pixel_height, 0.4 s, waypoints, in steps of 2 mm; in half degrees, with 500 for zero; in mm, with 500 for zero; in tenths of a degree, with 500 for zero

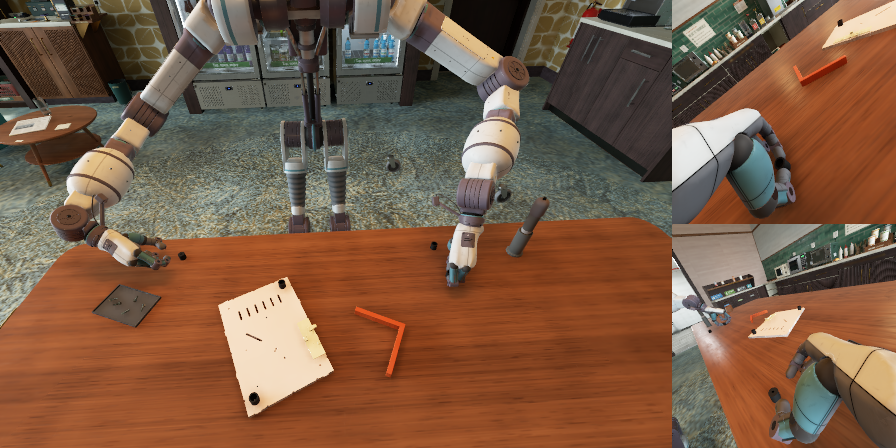R -528 691 615, 62 67 41, 56 -1 -83, 23, tips 24 28 133, 25 89 135, 9 54 93. L 326 725 543, 0 100 0, 20 0 98, 5, tips 24 -38 133, 27 -73 135, 9 -54 80. Base. Camera 1487, -1 68 73, 100 2 0

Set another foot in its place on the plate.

R168255391501500500501t500500500i500500500m500500500 L450276381500500500495t501495498i501506497m500498499 B500500500
